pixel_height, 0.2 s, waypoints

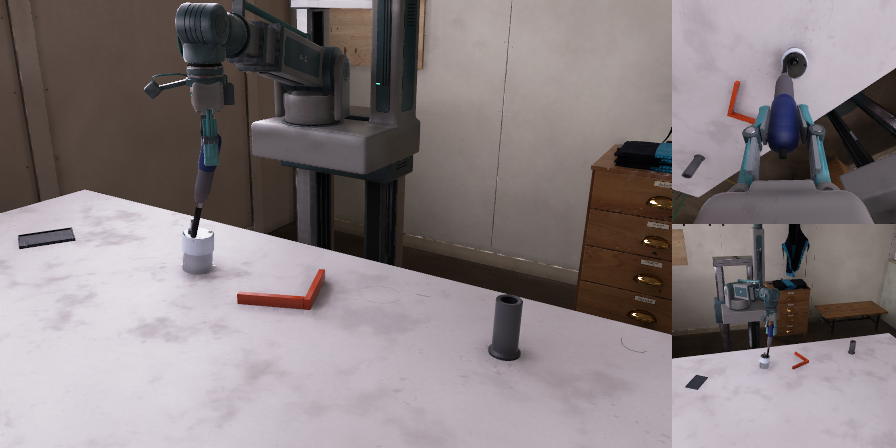R -232 276 1152, -2 100 1, -28 -2 96, 34. Base. Camera 515, 0 34 94, 100 0 0

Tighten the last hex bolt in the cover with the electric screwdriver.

R208150244497500496466 B500500500
